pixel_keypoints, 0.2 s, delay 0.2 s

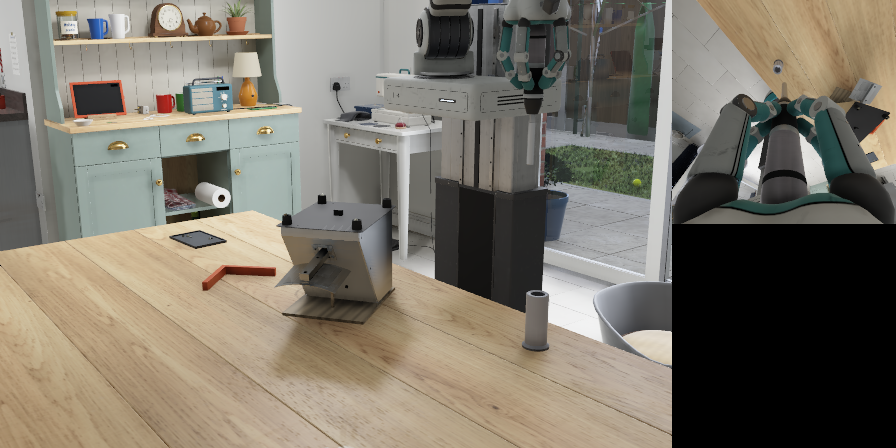R 321 -233 1297, 2 97 25, -56 -20 81, 26, tips 0 -19 146, 19 -6 146, 12 18 147, -13 18 147, -19 -6 147. Base. Camera 571, -2 -97 -24

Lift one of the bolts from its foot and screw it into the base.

R698170499703285504688283495t500518489i473509482m479478480r520478482l528512480 B524503500
